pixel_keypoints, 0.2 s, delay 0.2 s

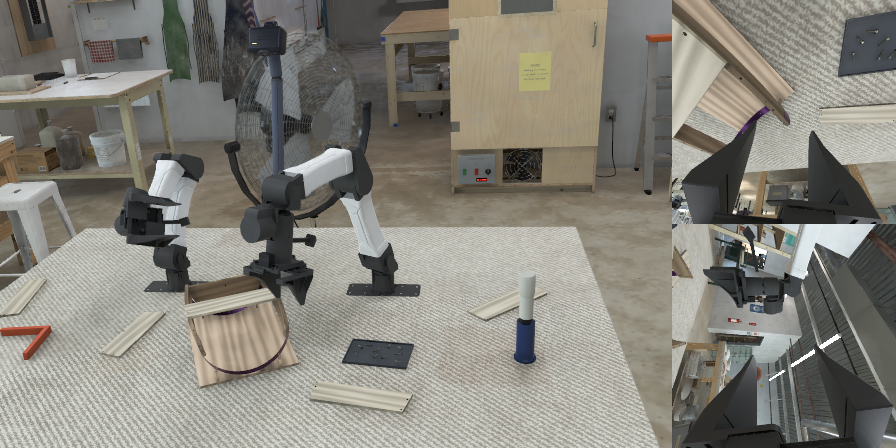R -388 -9 1605, 67 -9 -74, 3 -99 15, 75. L -102 163 1480, -6 98 18, 80 15 -58, 68. Camera 852, -8 -92 -37

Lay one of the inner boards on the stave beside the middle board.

R318500500339522500342464500 L490528484511609491472606472
